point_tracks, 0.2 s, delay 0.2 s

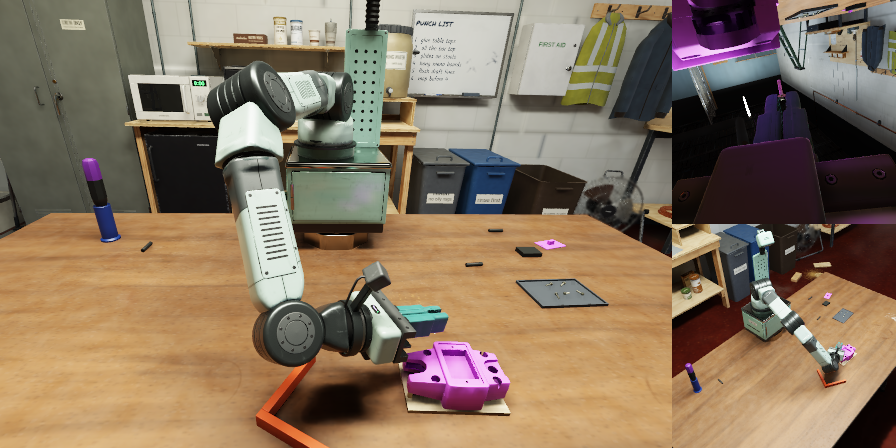R 145 140 486, 91 4 41, -36 -38 85, 6. Camera 1187, 3 -91 -41
0: (361.8, 324.8, 0.437)
1: (439.0, 323.8, 0.475)
2: (428.1, 312.7, 0.497)

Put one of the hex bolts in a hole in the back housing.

0: (351.8, 344.9, 0.444)
1: (429.7, 340.4, 0.480)
2: (422.1, 331.2, 0.497)
